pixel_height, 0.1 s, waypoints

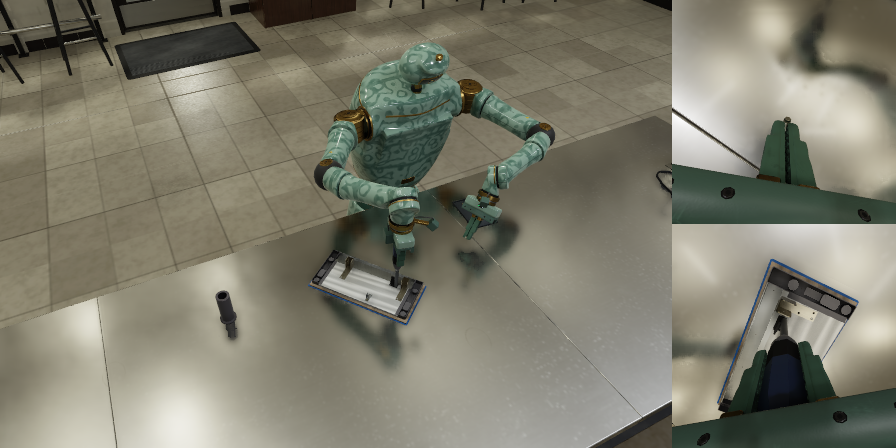R 155 1042 970, 1 100 1, 16 1 -99, 30. L 405 1145 1158, -39 84 -38, -74 -4 67, 2. Base. Camera 1192, -2 68 73, 100 2 0

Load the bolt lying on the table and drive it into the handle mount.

R397257146500500500470 L468232057482516512498 B500501500
